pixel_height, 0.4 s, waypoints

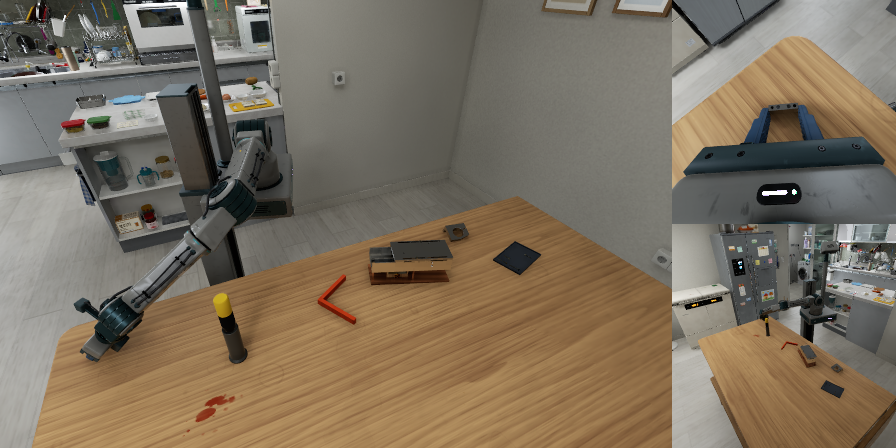R -633 789 545, -63 76 15, 24 0 97, 40. Base. Camera 811, -1 59 81, 100 2 0

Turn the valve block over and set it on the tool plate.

R099341040503498497490
